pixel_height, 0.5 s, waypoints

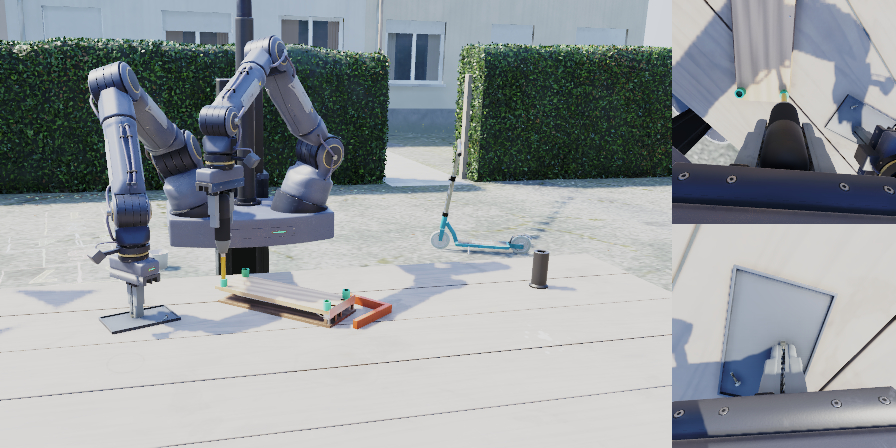R -422 523 1334, 0 100 0, -82 0 57, 2. L -254 343 1450, 1 100 0, -52 0 -85, 36. Base. Camera 538, 0 23 97, 100 -2 0

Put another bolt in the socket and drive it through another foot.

R137300040503510498498 L221221190501500500484 B500500500
